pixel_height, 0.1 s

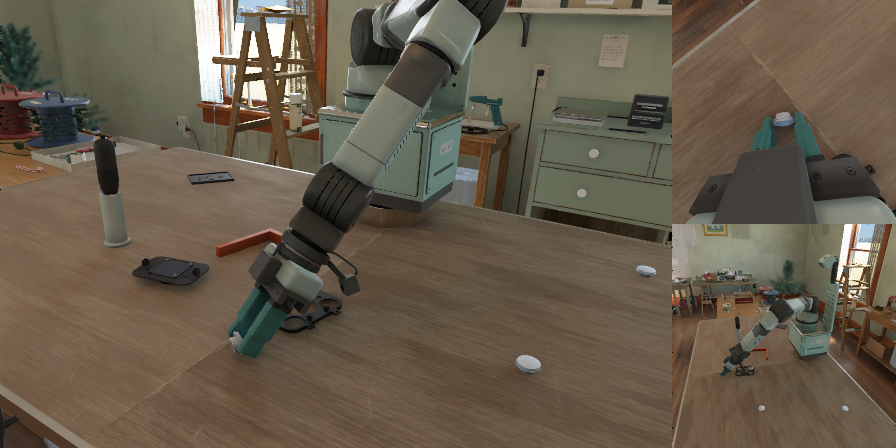R -109 394 575, -53 80 -29, -48 0 88, 30. Camera 414, 1 37 93, 100 -3 0

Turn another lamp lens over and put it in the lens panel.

R248338018505500492495
